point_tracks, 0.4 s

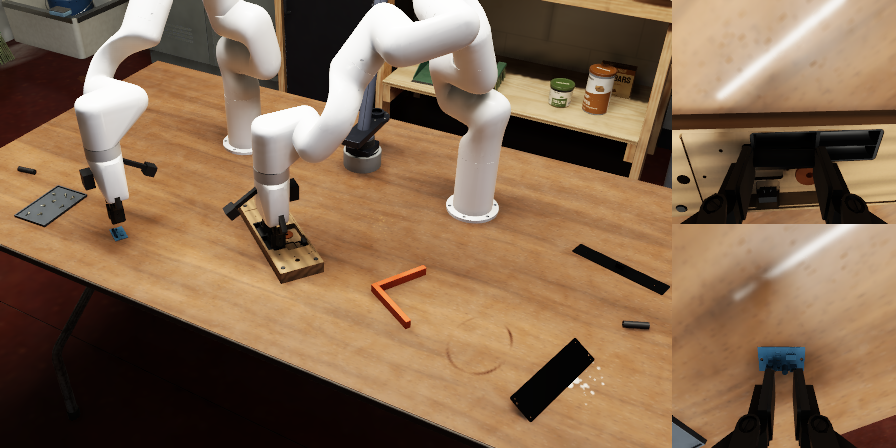R -500 -30 1723, 0 81 59, 49 51 -71, 15. L -137 15 1680, -2 78 63, -40 -58 71, 48. Camera 1049, 0 -81 -58
0: (105.0, 164.6, 1.653)
1: (112.4, 206.1, 1.736)
2: (116.8, 213.7, 1.711)
10: (271.1, 185.8, 1.605)
11: (267.6, 220.9, 1.704)
12: (278.3, 238.9, 1.656)

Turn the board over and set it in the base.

0: (104.9, 164.4, 1.653)
1: (112.3, 205.9, 1.735)
2: (116.7, 213.5, 1.711)
10: (270.1, 185.7, 1.615)
11: (268.2, 223.8, 1.708)
12: (277.8, 238.9, 1.662)
